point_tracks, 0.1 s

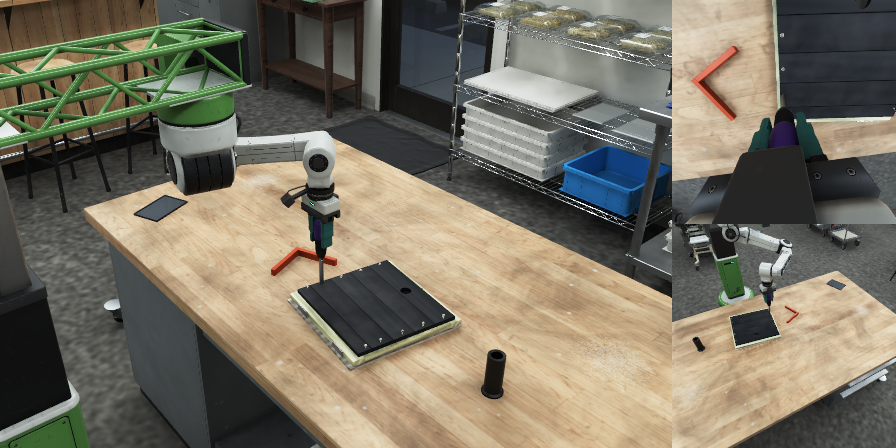R -37 37 1786, 1 87 49, 63 38 -68, 35. Base. Camera 1077, -1 -87 -49
0: (319.3, 195.2, 1.728)
1: (313.4, 233.7, 1.805)
2: (327.0, 242.3, 1.768)
base: (0.000, 0.000, 0.000)

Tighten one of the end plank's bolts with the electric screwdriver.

0: (319.2, 197.1, 1.730)
1: (317.7, 238.2, 1.796)
2: (322.6, 241.3, 1.782)
